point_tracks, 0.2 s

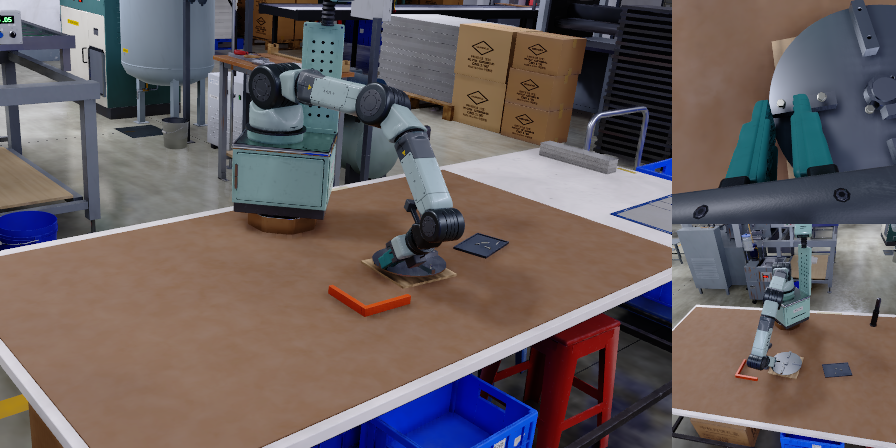R 126 88 1798, -46 38 80, 83 -15 54, 17. Camera 739, 7 -94 -35
0: (415.1, 241.7, 1.702)
1: (381.6, 261.2, 1.788)
2: (393.8, 258.5, 1.808)

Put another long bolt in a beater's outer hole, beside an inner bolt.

0: (415.1, 241.7, 1.702)
1: (380.9, 261.3, 1.787)
2: (394.5, 258.4, 1.809)
